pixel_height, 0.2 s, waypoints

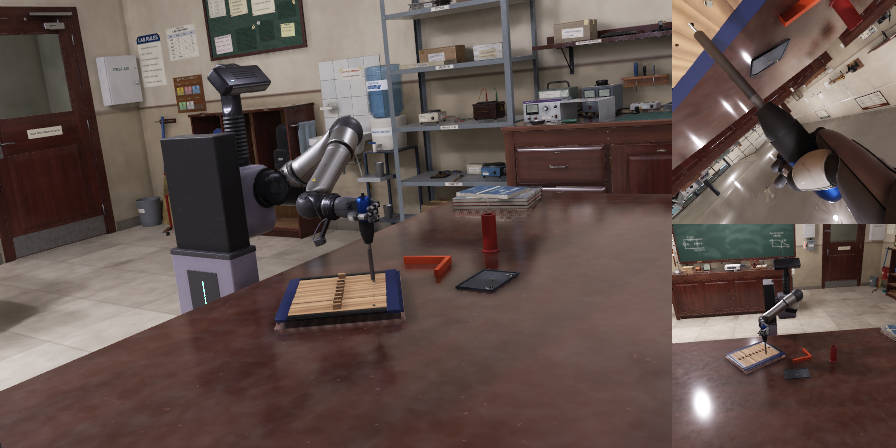R 43 329 1607, 28 5 -96, 96 1 28, 0, tips 12 50 97, 18 40 99, 4 30 99, -9 39 96. Base. Camera 526, -2 20 98, 99 11 0

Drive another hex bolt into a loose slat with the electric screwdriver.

R370216200500500500500t510514493i499500501m500497498r500499501 B500500500
